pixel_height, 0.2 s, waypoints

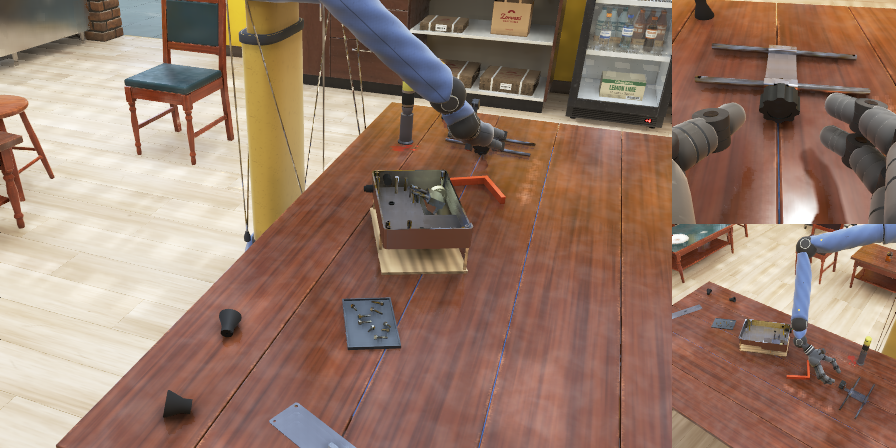R 414 684 1734, 37 47 80, 91 0 -42, 65, tips 0 -44 177, 15 43 178, -15 43 178. Base. Camera 757, 0 48 87, 100 -1 0

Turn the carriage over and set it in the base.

R479141060500500500488t500509499i500494500m500494500 B500500500
